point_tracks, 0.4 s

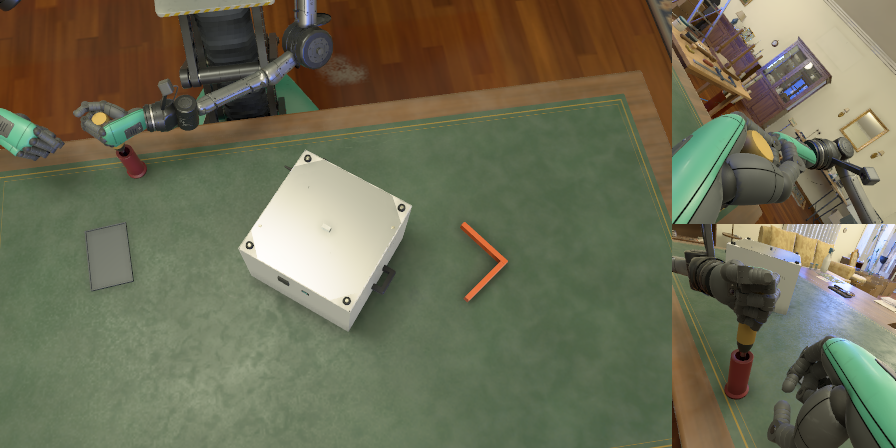R -612 -184 1306, 43 17 89, 73 51 -45, 2, tips 18 34 106, 18 60 108, 6 43 74, -10 40 66, -21 39 60. L -541 -238 1240, -92 -39 3, 37 -83 42, 0, tips 36 -63 103, 19 -36 70, 5 -34 69, -9 -33 62, -22 -32 59. Base. Camera 1296, 0 -36 -93
0: (7.4, 122.5, 1.199)
1: (54.9, 137.5, 1.311)
2: (60.1, 142.1, 1.301)
3: (0.018, 0.034, 0.106)
4: (0.018, 0.060, 0.108)
5: (0.006, 0.043, 0.074)
6: (-0.010, 0.040, 0.066)
7: (-0.021, 0.039, 0.060)
10: (128.9, 131.7, 1.237)
11: (79.5, 105.7, 1.244)
12: (74.2, 112.9, 1.236)
13: (0.036, -0.063, 0.103)
14: (0.019, -0.036, 0.070)
15: (0.005, -0.034, 0.069)
16: (-0.009, -0.033, 0.062)
17: (-0.022, -0.032, 0.059)
base: (0.000, 0.000, 0.000)

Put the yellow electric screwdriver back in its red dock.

0: (7.4, 122.4, 1.199)
1: (54.9, 137.4, 1.311)
2: (60.2, 142.0, 1.300)
4: (0.019, 0.059, 0.107)
5: (0.006, 0.044, 0.074)
10: (130.1, 134.1, 1.245)
11: (81.1, 108.4, 1.253)
12: (75.9, 115.5, 1.245)
13: (0.035, -0.065, 0.102)
14: (0.021, -0.044, 0.056)
15: (0.006, -0.044, 0.060)
16: (-0.010, -0.043, 0.057)
17: (-0.021, -0.040, 0.049)
